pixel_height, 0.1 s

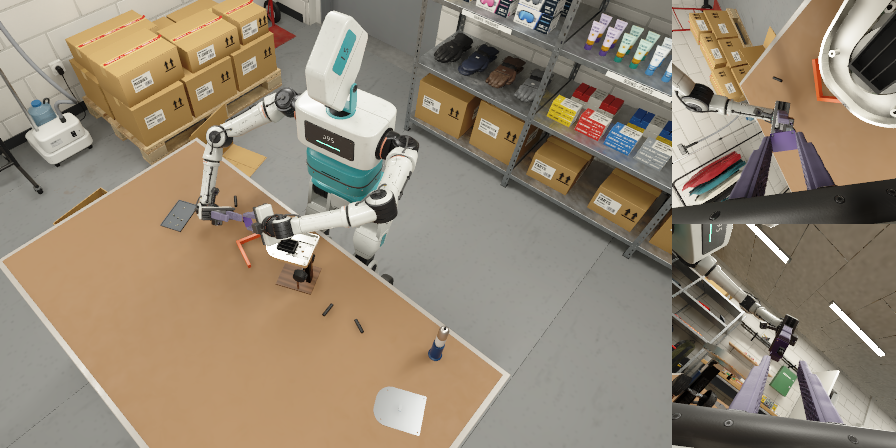R -372 1394 1112, 59 -54 -59, -80 -45 -39, 42. L -299 1337 1052, -55 60 58, 23 77 -59, 37. Base. Camera 1615, 0 79 61, 100 0 0

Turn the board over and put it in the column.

R232217220500500500500 L254220283507480475491 B500500500
